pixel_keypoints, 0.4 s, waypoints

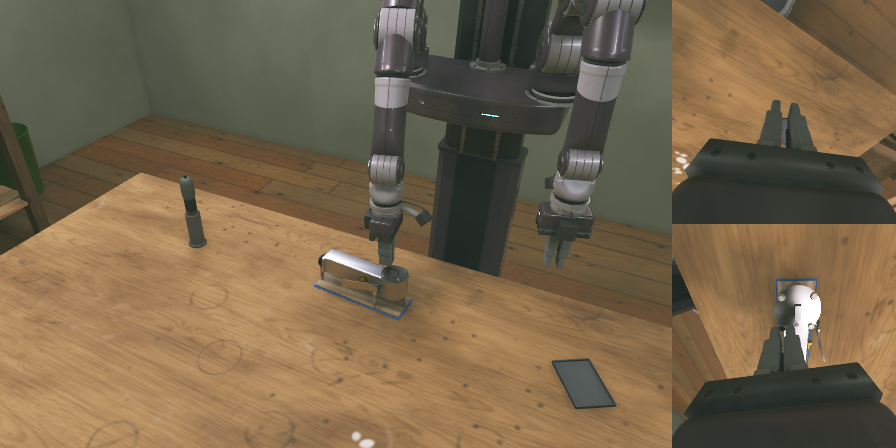R 115 76 1217, 6 84 55, -36 53 -77, 8. L 448 72 1107, 1 83 56, 98 9 -15, 13. Base. Camera 861, -1 -83 -56

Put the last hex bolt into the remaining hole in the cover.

R549482499550545497549553502 L728478500 B500501500
